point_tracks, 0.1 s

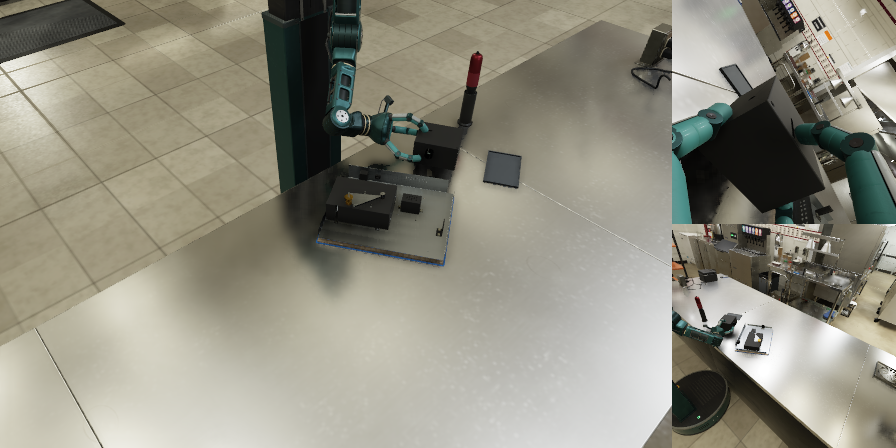R 241 -247 1466, 95 22 -22, -27 22 -94, 83, tips 0 -62 152, 17 10 151, -58 34 152. Base. Camera 932, 0 -72 -69
0: (379.6, 126.9, 1.493)
1: (423.3, 133.7, 1.515)
2: (419.0, 135.8, 1.418)
3: (0.000, -0.062, 0.152)
4: (0.017, 0.010, 0.151)
5: (-0.058, 0.034, 0.152)
base: (0.000, 0.000, 0.000)

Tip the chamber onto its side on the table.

0: (379.3, 125.9, 1.491)
1: (422.8, 132.7, 1.505)
2: (419.0, 134.4, 1.422)
3: (0.000, -0.027, 0.147)
4: (-0.014, -0.005, 0.131)
5: (-0.015, 0.011, 0.146)
